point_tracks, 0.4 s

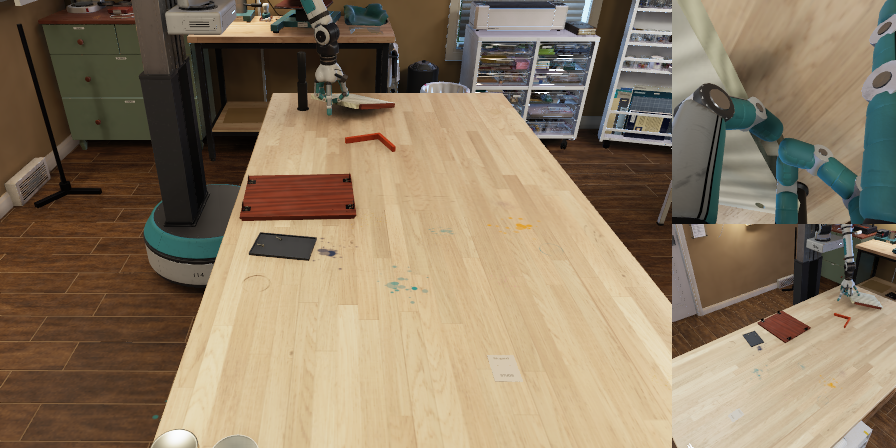R -20 -453 2050, 5 82 56, -94 -16 31, 11, tips 0 -15 133, 98 -32 141, 2 3 125, -10 19 135, -94 -30 143. Base. Camera 1505, 0 -86 -52
0: (327.9, 69.8, 1.982)
1: (333.5, 101.8, 2.045)
2: (325.7, 101.1, 2.055)
3: (0.000, -0.015, 0.133)
4: (0.098, -0.032, 0.141)
5: (0.002, 0.003, 0.125)
6: (-0.010, 0.019, 0.135)
7: (-0.094, -0.030, 0.143)
base: (0.000, 0.000, 0.000)

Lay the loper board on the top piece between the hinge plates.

0: (328.1, 68.1, 1.980)
1: (332.3, 100.0, 2.045)
2: (327.3, 99.5, 2.051)
3: (0.000, -0.004, 0.123)
4: (0.101, -0.033, 0.140)
5: (0.003, 0.004, 0.125)
6: (-0.002, -0.001, 0.120)
7: (-0.089, -0.029, 0.145)
